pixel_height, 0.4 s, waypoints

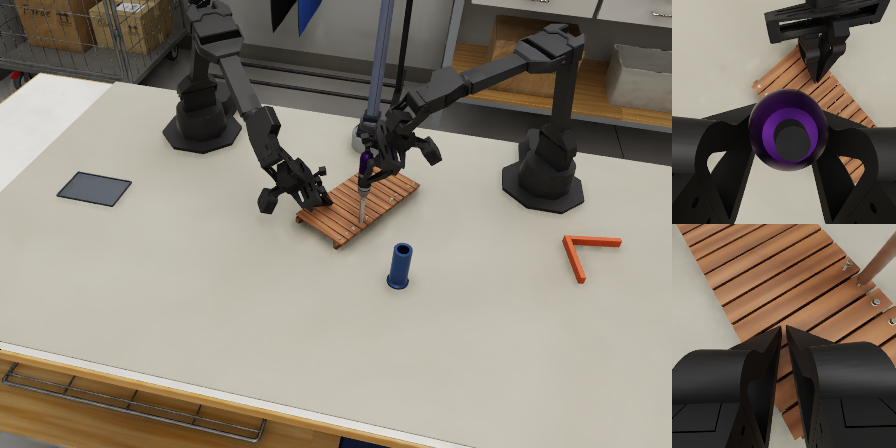R 16 852 975, 61 77 20, 30 1 -95, 4. L 93 726 917, -44 90 -2, -5 0 100, 30. Camera 887, 3 69 73, 100 -4 0

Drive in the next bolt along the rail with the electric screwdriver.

R327201035500500500500 L364176161500500500496
